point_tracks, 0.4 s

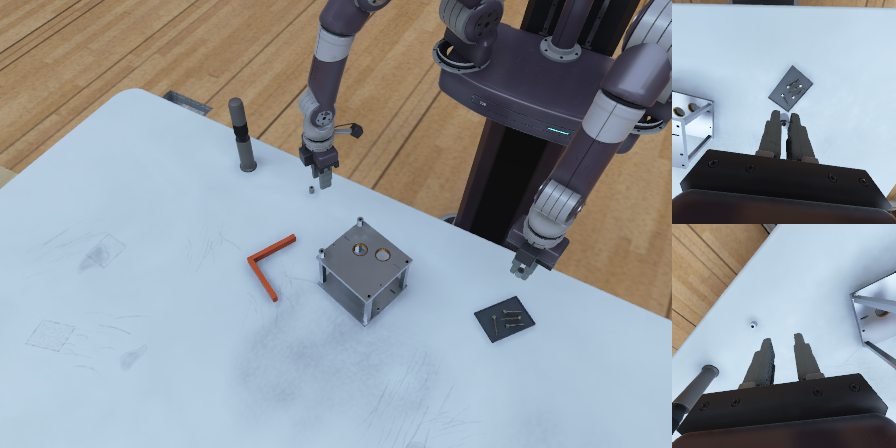R -35 -111 1271, 2 58 81, 46 72 -52, 30. L 369 89 1042, 1 58 82, 77 52 -38, 13. Base. Camera 1863, 0 -58 -81
0: (318.5, 142.0, 1.174)
1: (316.2, 170.2, 1.284)
2: (325.4, 183.9, 1.259)
10: (539.6, 234.0, 0.944)
11: (528.8, 272.4, 1.035)
12: (513.6, 263.1, 1.048)
base: (0.000, 0.000, 0.000)

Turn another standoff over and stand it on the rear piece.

0: (309.1, 139.1, 1.250)
1: (308.9, 165.3, 1.362)
2: (314.3, 179.3, 1.335)
10: (485.2, 222.8, 0.967)
11: (475.6, 260.2, 1.060)
12: (468.4, 253.6, 1.069)
